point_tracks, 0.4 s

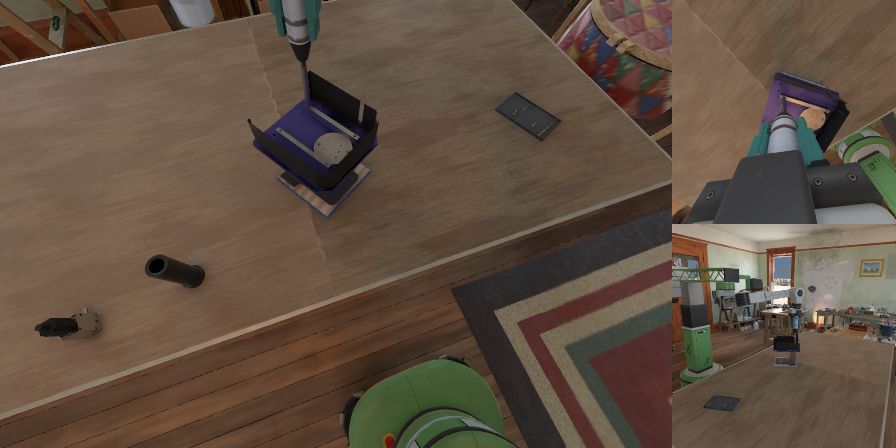R -55 -292 355, 0 36 93, 98 18 -7, 36. Base. Head -20 68. Camera 514, 0 -37 -93
0: (280.1, -112.0, 0.243)
1: (278.9, 21.0, 0.357)
2: (315.9, 25.8, 0.353)
base: (0.000, 0.000, 0.000)
head: (-0.350, 1.195)

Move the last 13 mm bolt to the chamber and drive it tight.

0: (282.7, -111.0, 0.245)
1: (291.9, 22.5, 0.358)
2: (305.4, 24.3, 0.356)
head: (-0.352, 1.194)
